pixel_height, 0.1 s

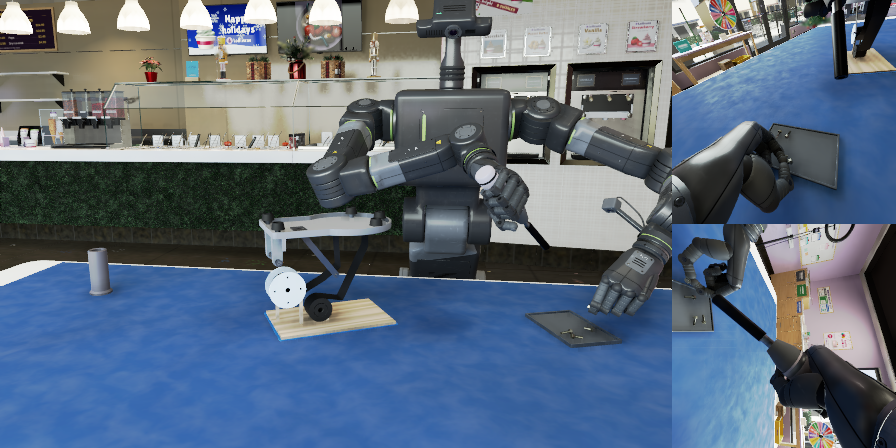R 271 187 894, -39 71 -58, 69 -19 -69, 0, tips 36 65 102, 20 36 72, 6 34 71, -9 29 67, -21 28 66. L 469 354 923, -31 91 27, 65 0 76, 0, tips 18 -39 106, 19 -52 108, 7 -45 63, -10 -43 56, -22 -42 51. Base. Camera 381, 0 20 98, 100 1 0

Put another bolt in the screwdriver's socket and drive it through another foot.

R513253150494502485500t497506496i501509482m500508484r499515487l499513479 L600313026503473505500t501490495i503510494m500500501r500500500l501501500 B500500500
